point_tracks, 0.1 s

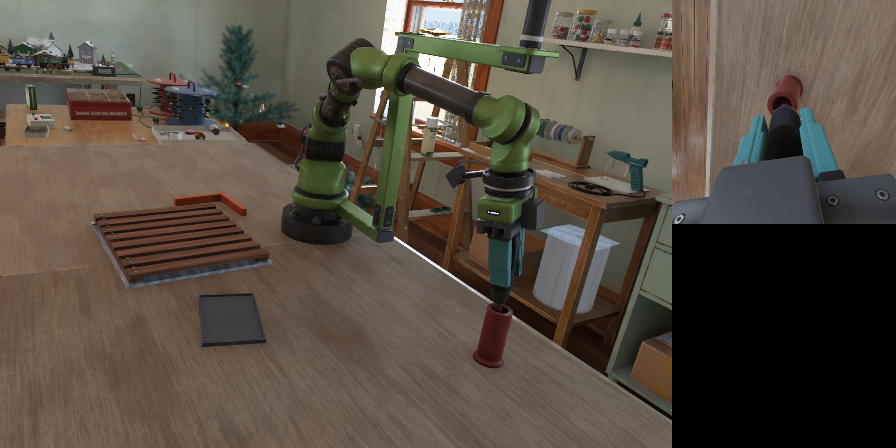R 248 70 790, 8 93 35, -63 32 -71, 31. Camera 476, 11 -93 -36
0: (507.3, 192.6, 0.748)
1: (511.6, 264.0, 0.808)
2: (497.5, 277.5, 0.772)

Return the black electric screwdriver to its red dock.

0: (517.3, 198.7, 0.762)
1: (510.7, 274.7, 0.807)
2: (505.5, 279.0, 0.792)
